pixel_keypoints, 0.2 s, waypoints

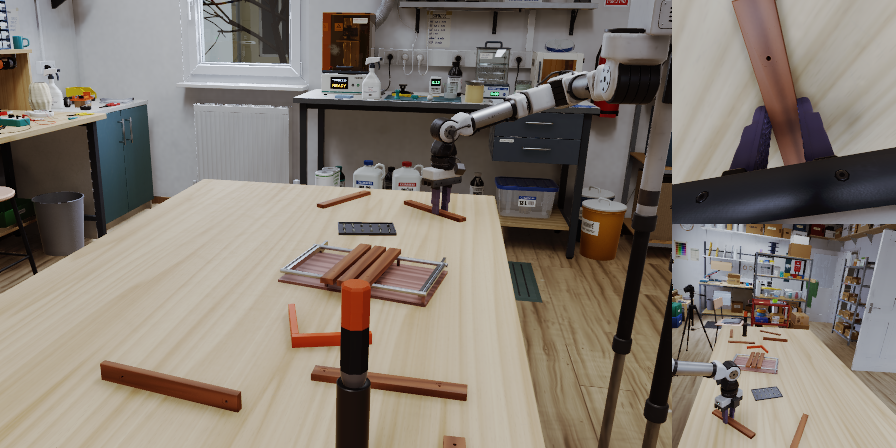R 295 -43 1794, -1 96 29, -81 16 -57, 25. Base. Camera 494, 1 -96 -29

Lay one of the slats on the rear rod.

R605412499605473495600475503
